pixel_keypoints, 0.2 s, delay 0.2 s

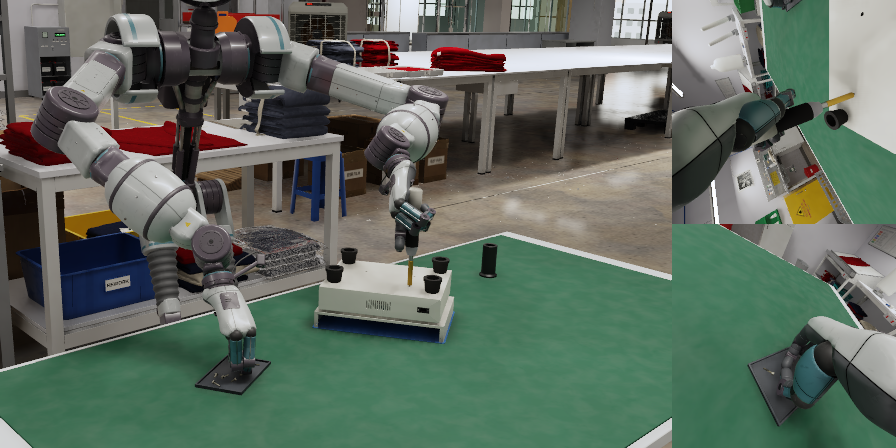R -187 290 1639, 2 96 27, 32 25 -91, 0, tips 24 49 134, 28 67 136, 9 54 93. L 227 6 1792, 79 56 -26, 51 -36 78, 0, tips 83 -118 98, 31 -59 104, 7 -55 93. Base. Camera 715, 3 -97 -26

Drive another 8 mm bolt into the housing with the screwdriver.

R402634500404714502406722499t500502499i500498499m500499496 L559461502605503501601508501t500500500i500501496m500499494 B500500500
